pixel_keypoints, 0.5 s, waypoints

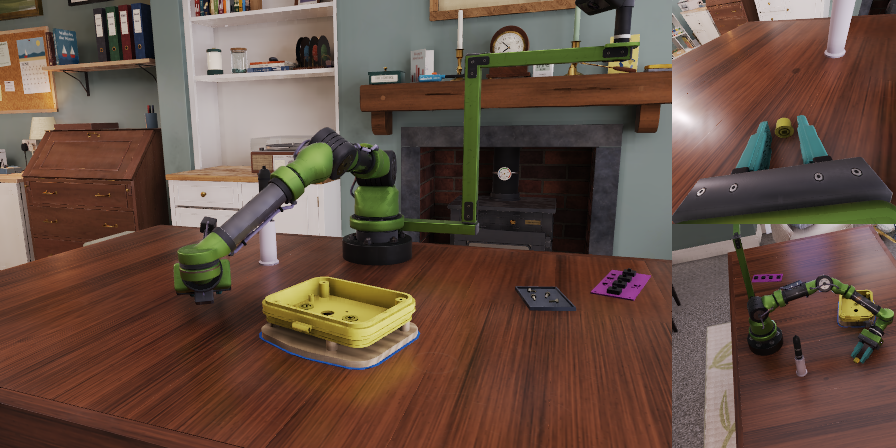R -254 123 1041, -18 29 94, 97 -7 21, 38. Camera 343, -2 -98 -20

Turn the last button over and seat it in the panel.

R366574500356595501382591499
